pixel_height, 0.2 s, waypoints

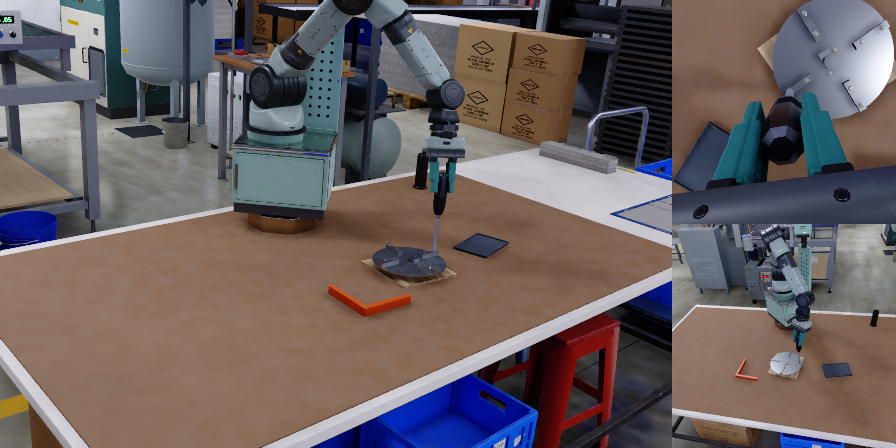R 295 536 1753, 4 96 -27, -99 0 -16, 29. Camera 739, 2 35 94, 100 -7 0

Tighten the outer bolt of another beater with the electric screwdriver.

R442182216500500500471
